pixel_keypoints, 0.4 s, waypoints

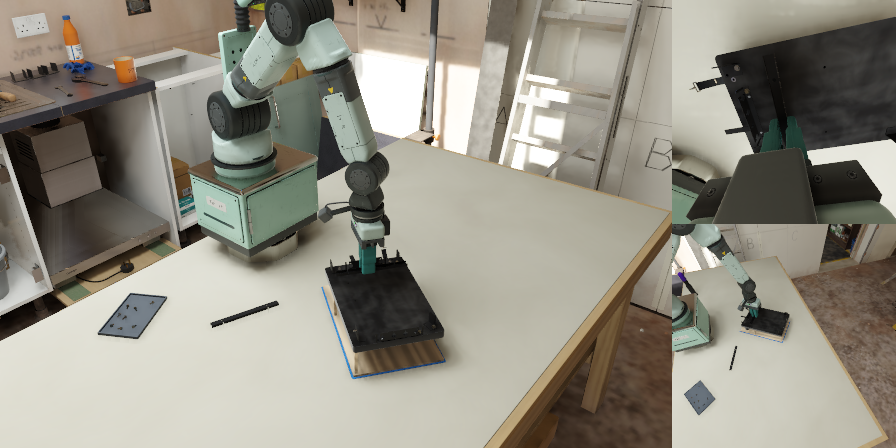R 68 90 1289, 3 87 50, 22 48 -85, 11. Camera 838, -3 -87 -50

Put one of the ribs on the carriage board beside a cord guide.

R530497505529562502532572506
